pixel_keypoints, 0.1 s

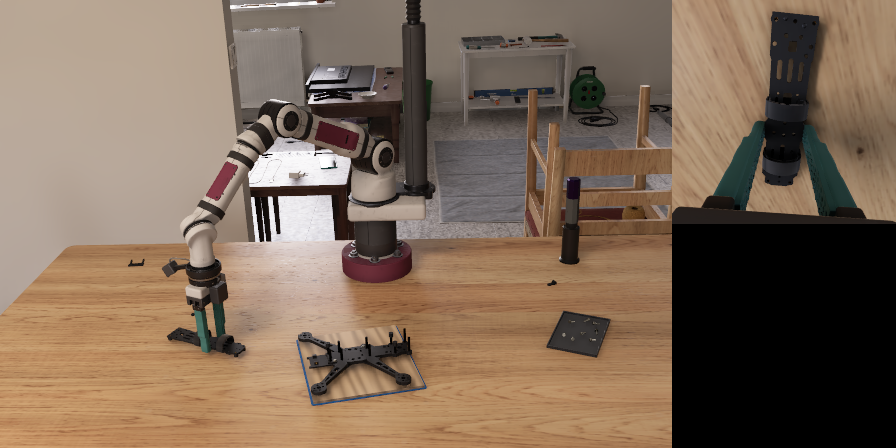R -250 237 1575, 6 92 39, 49 -36 79, 40. Camera 830, -6 -92 -38

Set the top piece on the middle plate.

R372582493372669496387652491
